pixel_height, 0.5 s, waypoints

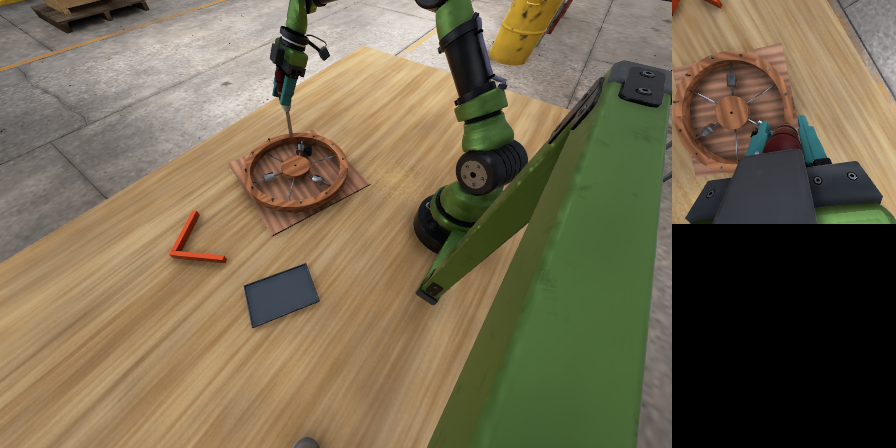R -153 366 672, -36 91 -20, -53 -2 85, 39. Camera 534, 0 83 55, 100 0 0

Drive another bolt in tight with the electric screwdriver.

R282099157499500499490
